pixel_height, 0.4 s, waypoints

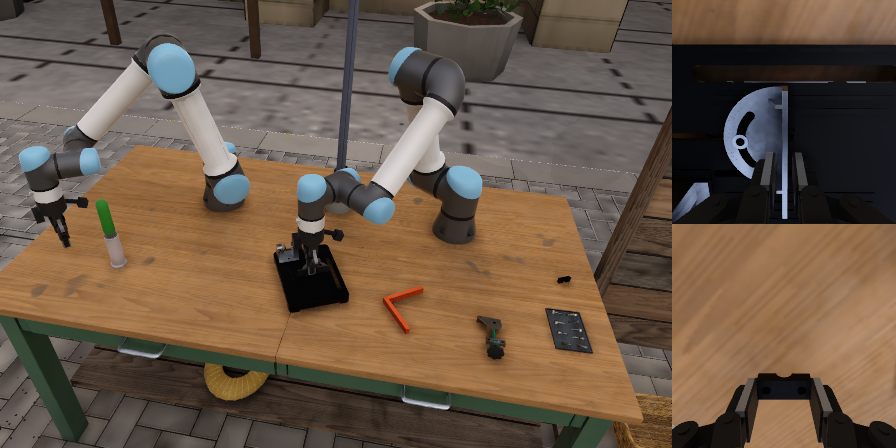R -808 978 1210, 0 100 0, 60 0 -80, 39. L -42 987 1119, 0 100 0, 28 0 -96, 13. Camera 1048, 2 60 80, 100 -3 0

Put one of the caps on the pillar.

R098216097500506499490 L312255102499502498500
